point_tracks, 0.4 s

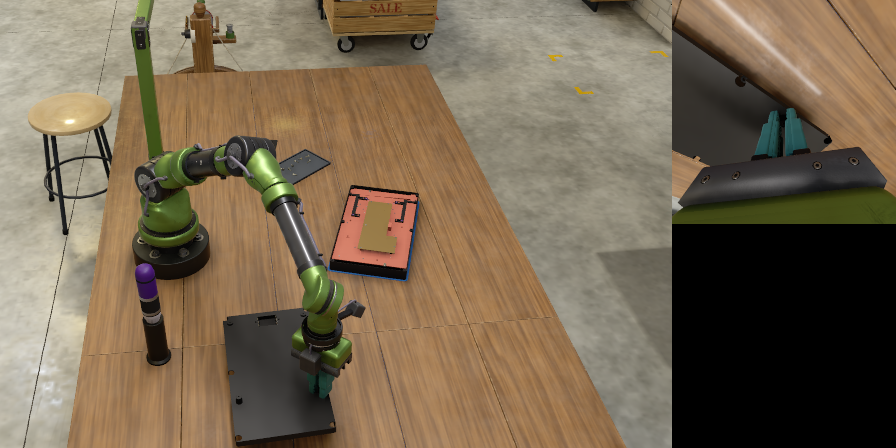R -28 291 1389, -3 79 61, 85 34 -40, 11. Camera 1902, 3 -79 -61
0: (320.8, 338.2, 1.316)
1: (312.4, 381.8, 1.395)
2: (326.9, 389.0, 1.383)

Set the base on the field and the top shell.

0: (331.8, 309.1, 1.338)
1: (325.0, 354.5, 1.416)
2: (334.2, 359.3, 1.407)
